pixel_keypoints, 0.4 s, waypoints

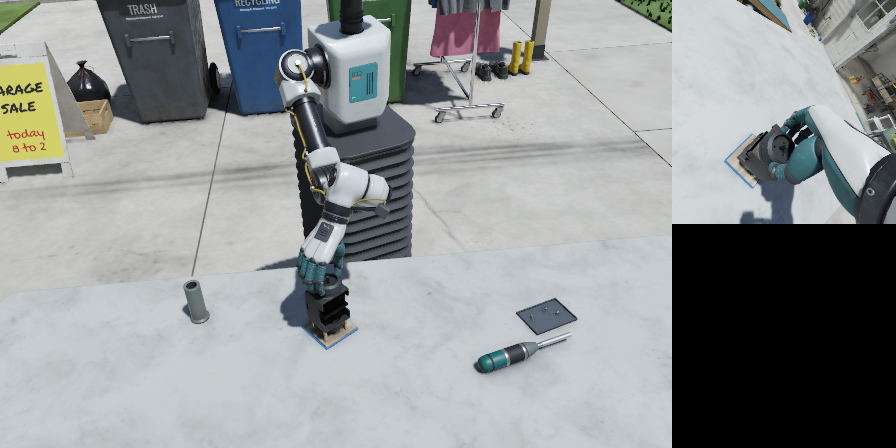R -16 124 1271, 5 80 60, -58 51 -64, 51, tips 15 15 124, 21 80 125, 4 81 125, -13 75 121, -28 77 109. Base. Camera 1750, -6 -81 -58

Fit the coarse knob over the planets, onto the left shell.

R489521502500572500483596503t501500500i500499500m500498500r500501501l500500500 B500500500
